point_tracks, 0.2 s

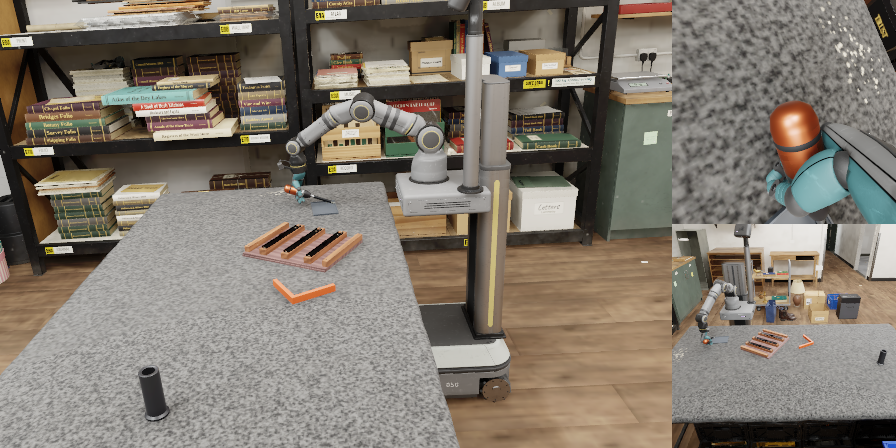R -138 -90 2236, 27 94 -23, -20 29 94, 0, tips 13 33 102, 17 39 104, 3 35 101. Base. Camera 743, -6 -93 -36
0: (292.3, 172.2, 2.263)
1: (300.3, 199.3, 2.226)
2: (299.6, 200.9, 2.245)
3: (0.013, 0.033, 0.102)
4: (0.017, 0.039, 0.104)
5: (0.003, 0.035, 0.101)
base: (0.000, 0.000, 0.000)

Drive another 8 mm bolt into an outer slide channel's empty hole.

0: (293.0, 172.0, 2.263)
1: (301.0, 199.1, 2.226)
2: (300.3, 200.7, 2.245)
3: (0.016, 0.051, 0.094)
4: (0.015, 0.020, 0.093)
5: (0.004, 0.034, 0.100)
